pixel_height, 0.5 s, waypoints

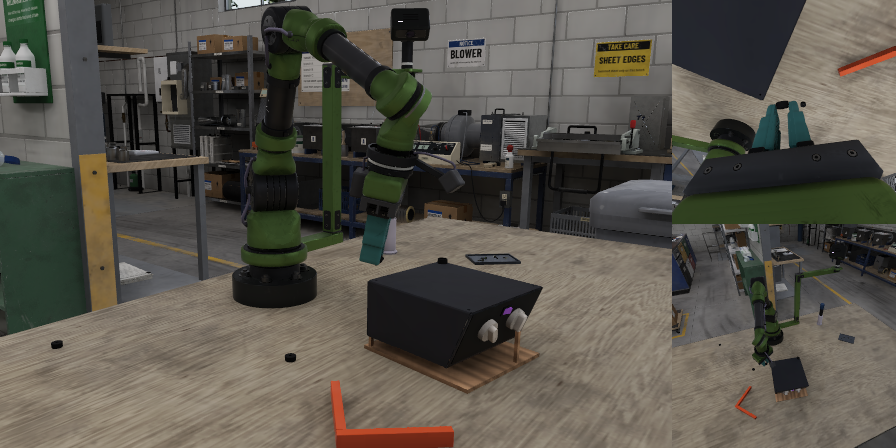R 52 207 823, -16 97 17, -23 13 -96, 16. Camera 378, 0 20 98, 100 0 0

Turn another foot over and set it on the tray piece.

R400248170488482464497
